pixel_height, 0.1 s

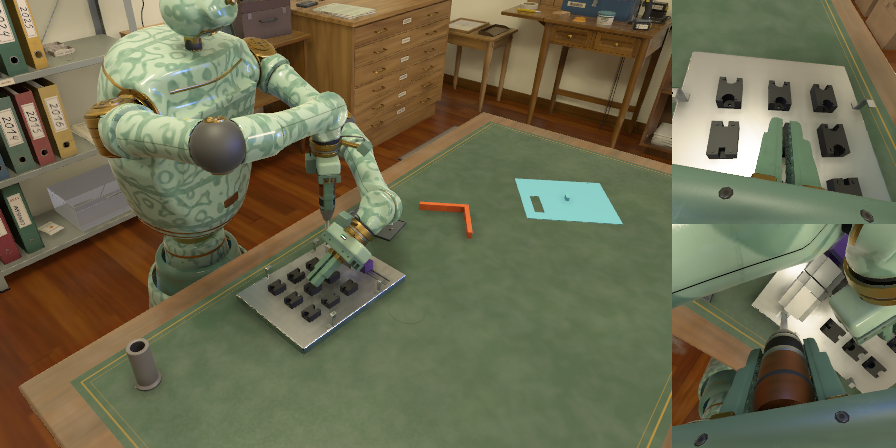R -24 623 1004, 0 100 -1, 14 -1 -99, 38. L -49 726 848, -69 57 -45, -55 0 84, 6. Base. Camera 775, 0 57 82, 100 1 0

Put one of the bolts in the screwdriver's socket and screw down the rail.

R326198153500500500490 L314279043501500499502
